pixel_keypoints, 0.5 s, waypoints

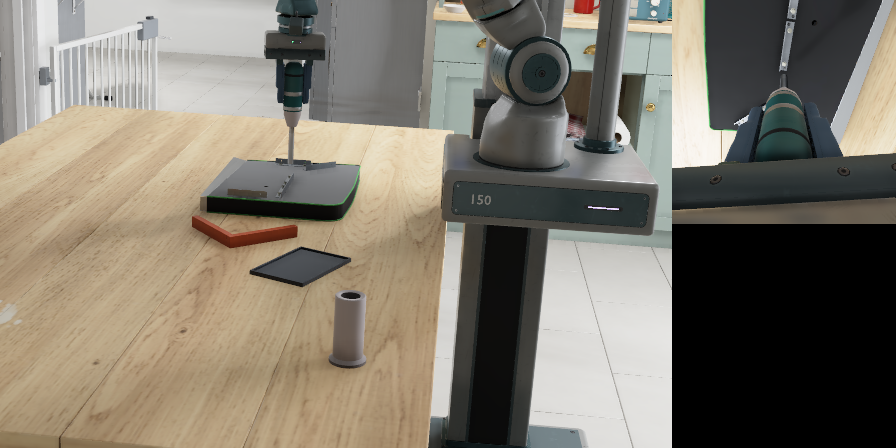R -81 -241 2119, -5 95 29, -99 -1 -14, 36. Base. Camera 581, 4 -96 -29

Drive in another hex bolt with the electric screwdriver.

R457221499467316498443315499 B500500500
